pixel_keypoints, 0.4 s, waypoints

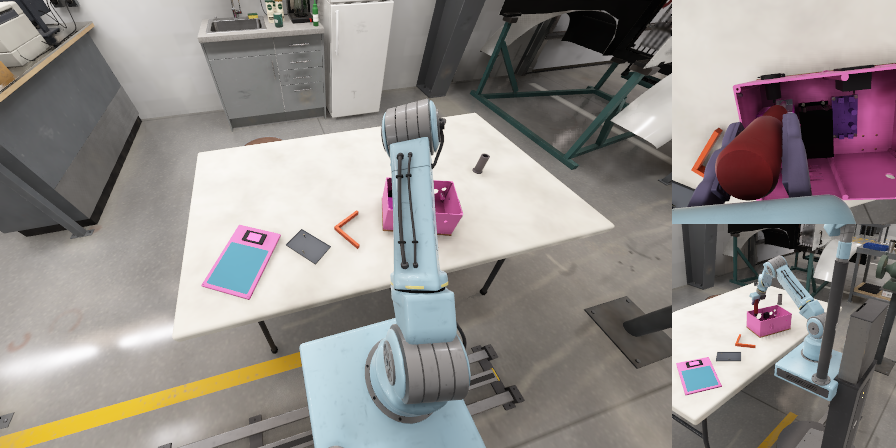R 271 -207 948, 1 28 96, 100 0 -1, 34. Base. Camera 1567, 0 -63 -78

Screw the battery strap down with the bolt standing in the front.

R579391502565417502576417502 B500500500
